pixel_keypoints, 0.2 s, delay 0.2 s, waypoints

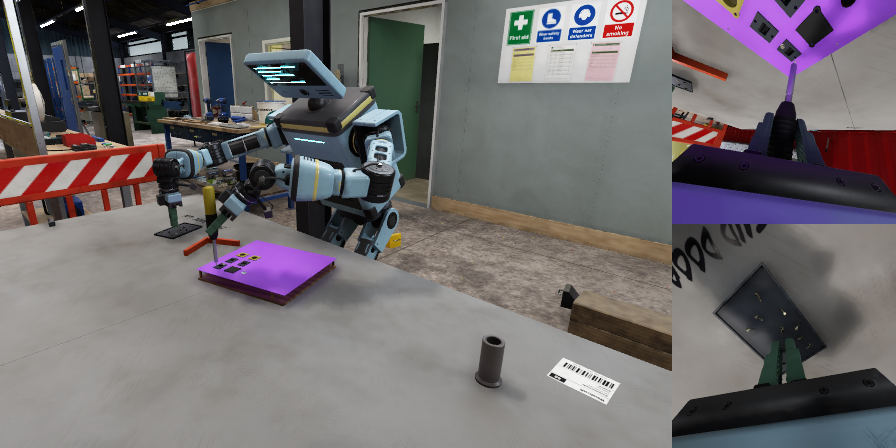R -601 -3 1512, 0 95 33, 61 26 -75, 7. L -338 11 1116, -70 68 22, 2 32 -95, 30. Base. Camera 523, 0 -95 -32

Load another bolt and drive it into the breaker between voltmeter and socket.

R334450500337495503340500497 L405462502376509515378506489 B500500500
